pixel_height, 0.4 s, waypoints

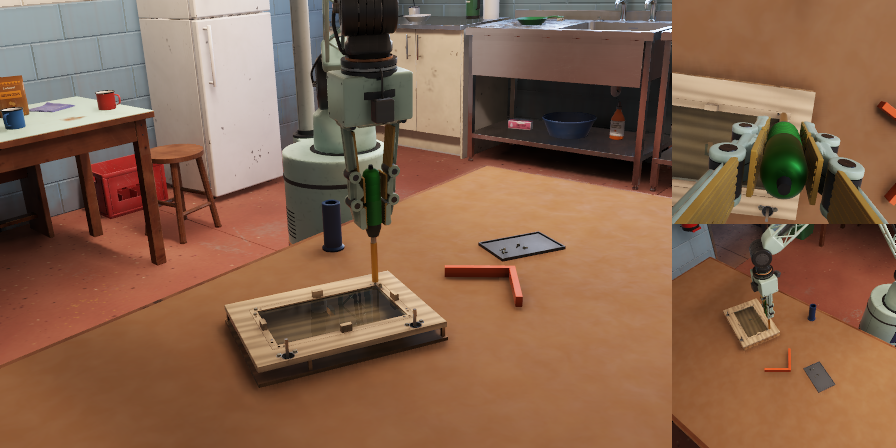R 42 403 1137, -1 100 4, 94 0 35, 31. Base. Camera 574, -2 35 94, 100 5 0

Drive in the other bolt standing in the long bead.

R371214165499500500489 B500500500
